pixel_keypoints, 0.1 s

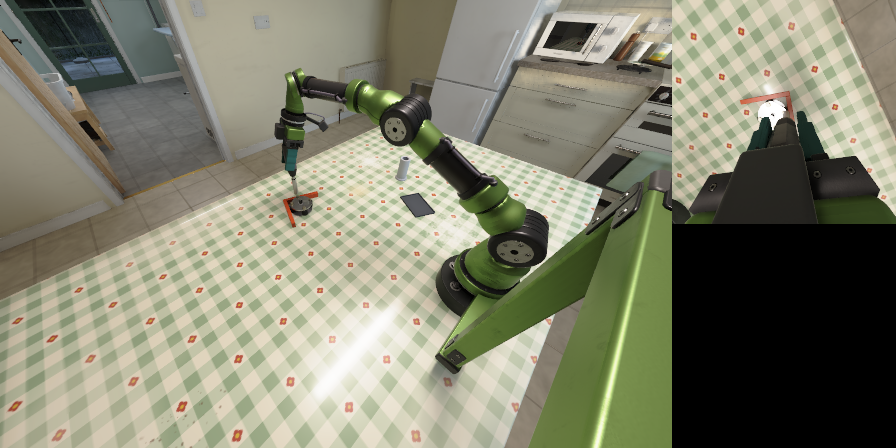R -151 -192 705, -24 74 63, -37 -67 64, 37. Camera 547, 0 -69 -73

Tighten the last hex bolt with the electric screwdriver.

R454350469450412489448407456
